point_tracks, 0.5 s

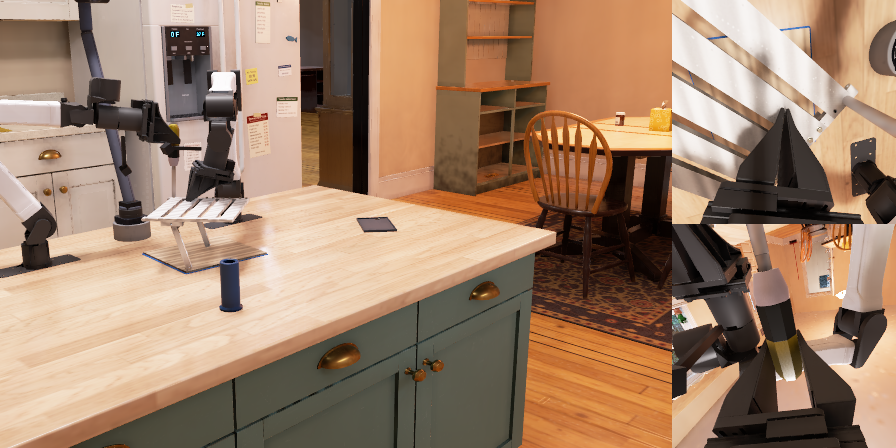R -412 -213 1874, 89 2 45, -43 -23 87, 27. L -371 -69 1857, -26 94 22, -38 -31 87, 3. Camera 548, 0 -97 -25
0: (125.4, 135.9, 1.821)
1: (175.7, 140.6, 1.854)
2: (171.3, 138.2, 1.895)
10: (198.8, 150.3, 1.831)
11: (187.3, 194.7, 1.867)
12: (189.2, 197.2, 1.847)

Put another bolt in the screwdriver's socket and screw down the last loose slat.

0: (125.5, 135.9, 1.821)
1: (175.3, 140.4, 1.858)
2: (171.7, 138.5, 1.891)
10: (199.0, 150.2, 1.831)
11: (187.3, 194.5, 1.867)
12: (189.2, 197.1, 1.847)
